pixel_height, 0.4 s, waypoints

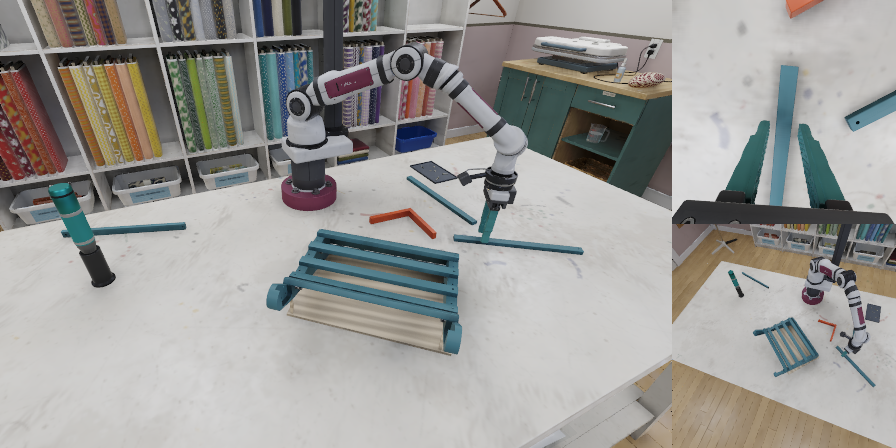R 380 534 748, 0 100 0, 18 0 98, 32. Camera 564, 0 56 83, 100 0 0

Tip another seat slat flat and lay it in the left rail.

R482236018500500500500
